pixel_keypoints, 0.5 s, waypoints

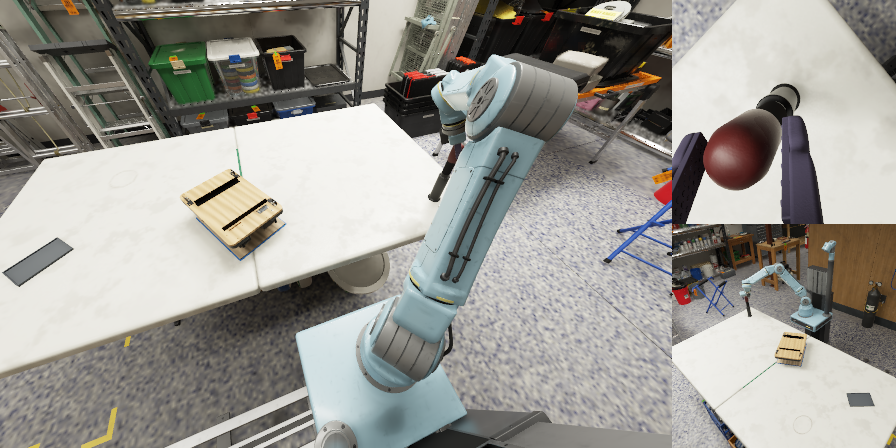R 387 -221 708, 45 62 65, -18 77 -61, 46. Base. Camera 632, 0 -62 -78

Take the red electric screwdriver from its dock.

R615349521617391518620409520 B500500500
